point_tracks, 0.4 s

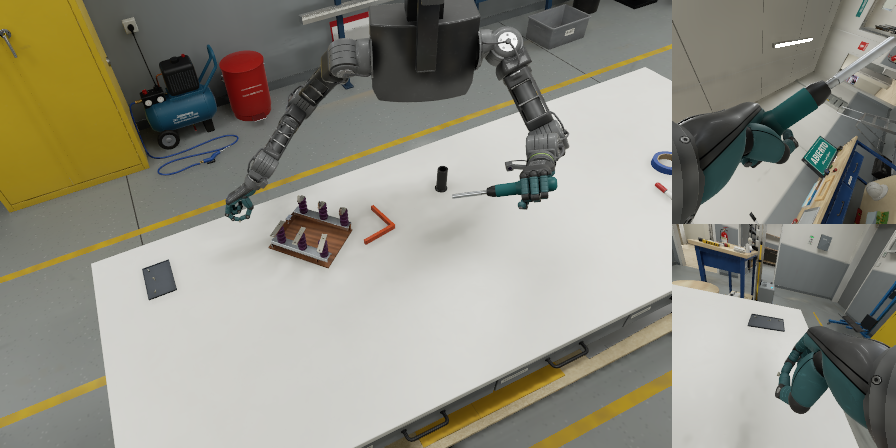R -335 -9 1770, 3 90 43, -100 6 -5, 0, tips 18 39 106, 19 52 108, 6 44 66, -10 42 59. L 436 -25 1130, -6 96 -26, 49 25 83, 0, tips 36 -63 103, 20 -36 70, 5 -34 70, -9 -32 64. Base. Camera 1340, -8 -69 -71
0: (234.7, 188.3, 1.718)
1: (241.7, 220.2, 1.771)
2: (235.9, 220.6, 1.770)
3: (0.018, 0.039, 0.106)
4: (0.019, 0.052, 0.108)
5: (0.006, 0.044, 0.066)
6: (-0.010, 0.042, 0.059)
10: (529.2, 161.3, 1.162)
11: (532.4, 212.9, 1.138)
12: (530.9, 210.5, 1.122)
13: (0.036, -0.063, 0.103)
14: (0.020, -0.036, 0.070)
15: (0.005, -0.034, 0.070)
16: (-0.009, -0.032, 0.064)
base: (0.000, 0.000, 0.000)

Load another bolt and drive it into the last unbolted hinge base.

0: (238.6, 196.3, 1.689)
1: (246.6, 228.4, 1.741)
2: (240.7, 229.1, 1.739)
3: (0.018, 0.042, 0.104)
4: (0.020, 0.050, 0.106)
5: (0.006, 0.045, 0.066)
10: (529.4, 161.0, 1.161)
11: (532.4, 212.7, 1.138)
12: (530.9, 210.2, 1.122)
13: (0.035, -0.065, 0.102)
14: (0.021, -0.045, 0.057)
15: (0.006, -0.045, 0.059)
16: (-0.009, -0.041, 0.053)
base: (0.002, 0.001, -0.063)
